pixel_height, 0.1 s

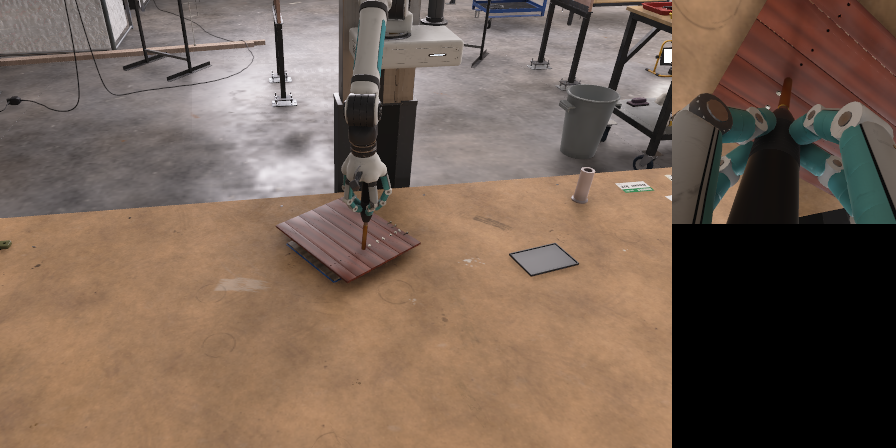R 70 694 1106, 5 100 3, -36 -1 93, 26, tips 0 -23 145, 17 -3 142, 9 15 143, -15 17 145, -25 -8 146. Base. Camera 864, 0 56 83, 100 0 0

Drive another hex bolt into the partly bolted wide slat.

R364200182500500500485t500523486i480504487m485482484r517474480l535506477 B500500500
